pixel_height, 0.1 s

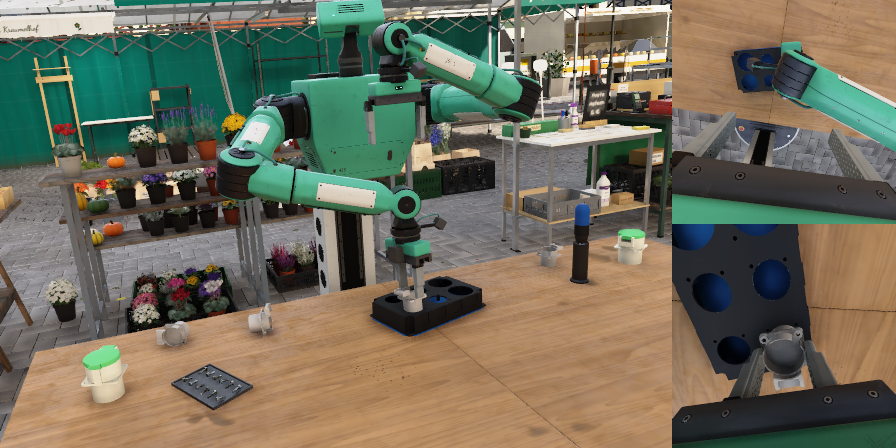R 138 509 1223, 4 100 -7, 54 -8 -84, 46. L 126 158 1282, 0 100 0, -95 0 -32, 110. Base. Camera 600, -2 27 96, 100 7 0

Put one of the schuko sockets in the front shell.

R411290088508500506490 L395135443 B500500500
